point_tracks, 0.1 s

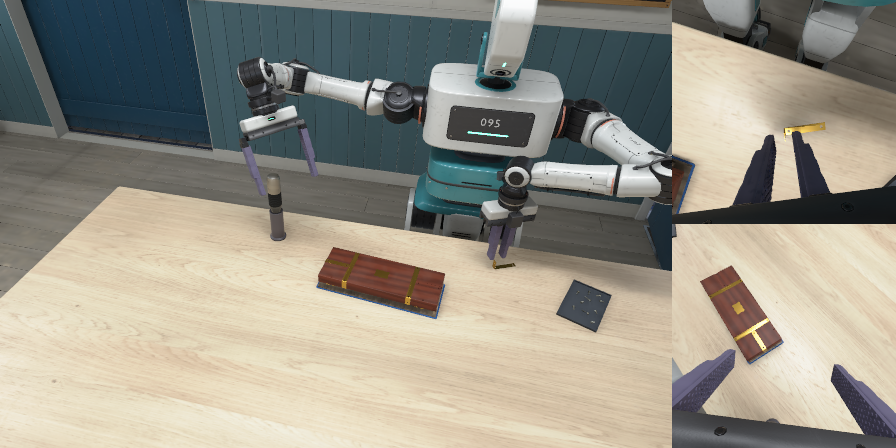R -116 -105 1187, 28 92 26, -87 36 -34, 128. L 433 79 1324, 0 78 62, 98 -13 16, 23. Base. Camera 938, 0 -78 -62
0: (271.9, 131.4, 1.156)
1: (314.2, 169.9, 1.213)
2: (259.0, 189.9, 1.162)
10: (505.3, 217.2, 1.249)
11: (503.0, 251.3, 1.327)
12: (488.3, 253.4, 1.320)
base: (0.000, 0.000, 0.000)

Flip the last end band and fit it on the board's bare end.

10: (505.4, 218.4, 1.252)
11: (503.0, 252.4, 1.330)
12: (488.4, 254.5, 1.323)
